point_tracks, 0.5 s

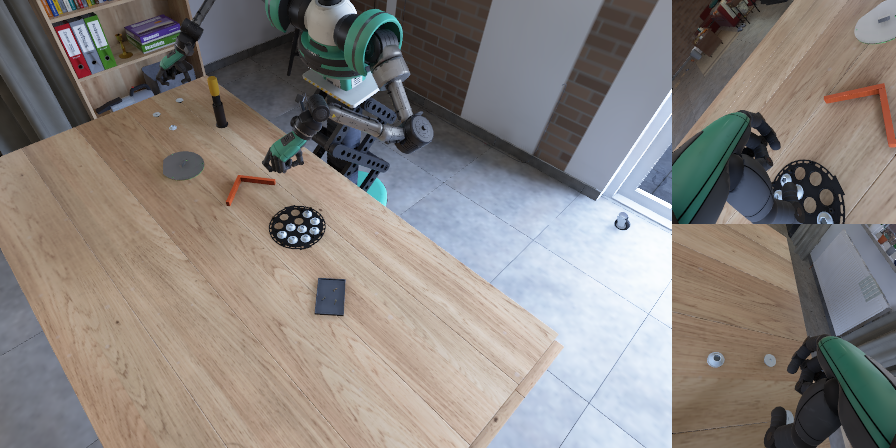R -612 -532 1632, -1 66 75, -97 18 -17, 26, tips 16 18 107, 17 76 108, 6 44 74, -10 40 66, -21 39 60. L -151 -160 1257, -1 66 75, 92 -28 26, 26, tips 16 -19 107, 16 -75 108, 6 -43 74, -10 -40 66, -21 -39 59. Base. Camera 1774, 1 -66 -75
0: (166.4, 54.1, 1.542)
1: (181.6, 83.4, 1.636)
2: (169.0, 84.9, 1.628)
3: (0.016, 0.018, 0.107)
4: (0.017, 0.076, 0.108)
5: (0.006, 0.044, 0.074)
6: (-0.010, 0.040, 0.066)
7: (-0.021, 0.039, 0.060)
10: (280.4, 135.8, 1.167)
11: (291.3, 167.0, 1.263)
12: (276.5, 170.9, 1.251)
13: (0.016, -0.019, 0.107)
14: (0.016, -0.075, 0.108)
15: (0.006, -0.043, 0.074)
16: (-0.010, -0.040, 0.066)
17: (-0.021, -0.039, 0.059)
base: (0.000, 0.000, 0.000)

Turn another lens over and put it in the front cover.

0: (167.6, 62.0, 1.633)
1: (181.6, 90.3, 1.723)
2: (170.2, 89.6, 1.725)
10: (280.4, 135.8, 1.167)
11: (291.3, 167.0, 1.263)
12: (276.5, 170.8, 1.251)
17: (-0.022, -0.039, 0.060)
